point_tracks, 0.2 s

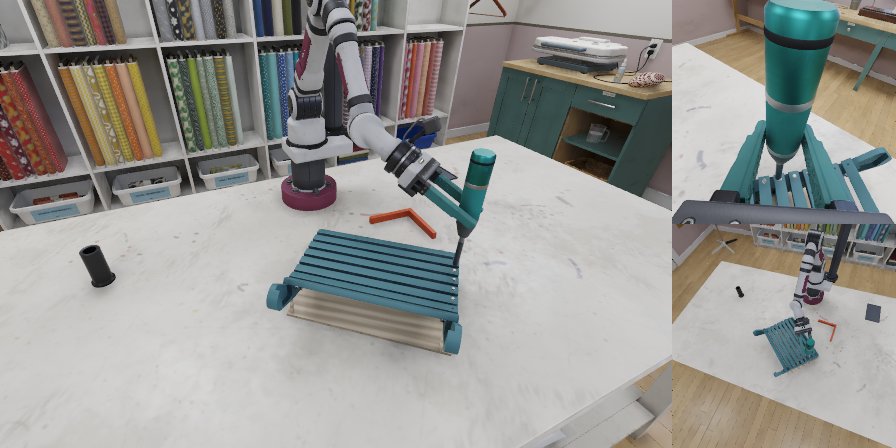R 238 -16 631, 76 64 -11, -51 48 -71, 38. Camera 564, 0 -83 -56
0: (417.2, 170.9, 0.644)
1: (474.7, 206.6, 0.651)
2: (466.6, 222.0, 0.610)

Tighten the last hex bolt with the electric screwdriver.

0: (417.5, 166.2, 0.651)
1: (472.2, 205.8, 0.644)
2: (469.4, 210.9, 0.630)
